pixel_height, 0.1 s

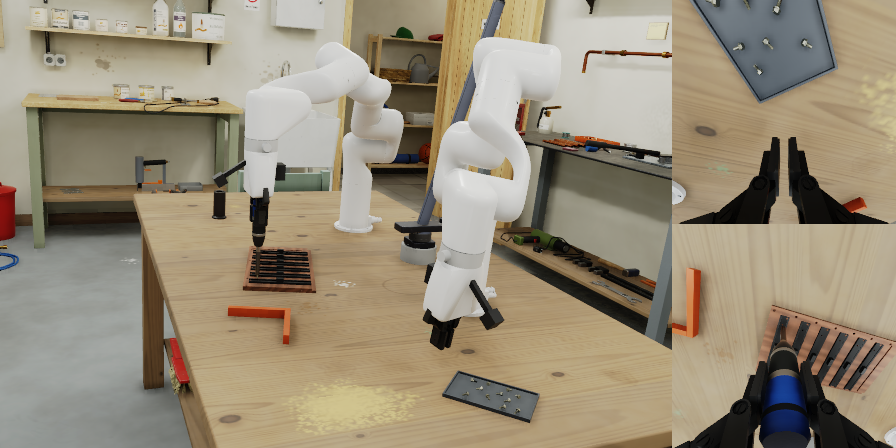R -152 380 1418, 0 100 2, -36 -1 93, 31. L 228 481 1048, -7 99 11, -79 1 -61, 8. Camera 560, 2 27 96, 100 -7 0

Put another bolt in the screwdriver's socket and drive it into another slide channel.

R258212181500500500469 L458343075497458495501
